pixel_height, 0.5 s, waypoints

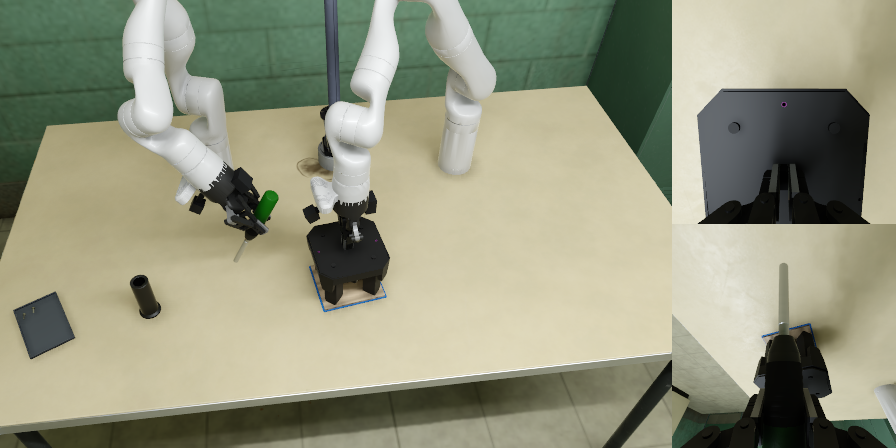R -164 891 848, 57 82 -4, 6 0 100, 30. L 19 967 862, -3 100 1, -27 -2 96, 7. Camera 1121, 0 73 68, 100 1 0

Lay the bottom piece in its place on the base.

R258218231501501500470 L347239149498500496493
